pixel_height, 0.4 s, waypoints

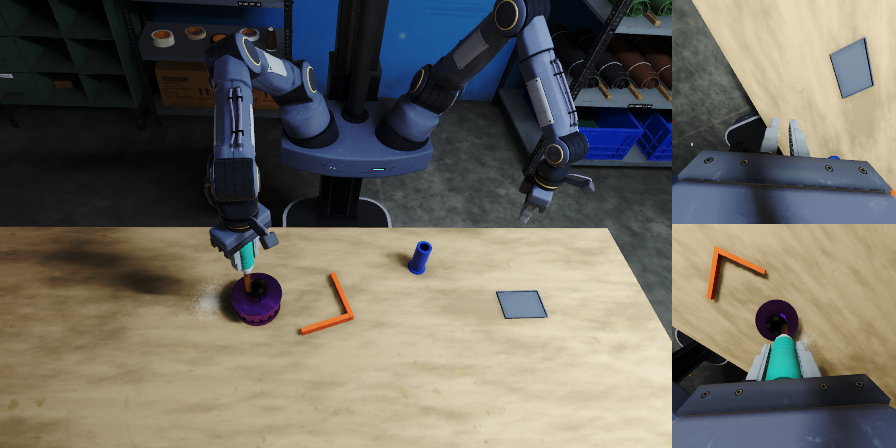R -124 763 527, 0 100 0, -66 0 -75, 35. L 556 835 749, 0 100 0, -45 0 -90, 14. Base. Camera 987, 6 77 63, 100 -8 0

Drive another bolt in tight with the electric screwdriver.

R243257222499501499465 L524214152 B500500500
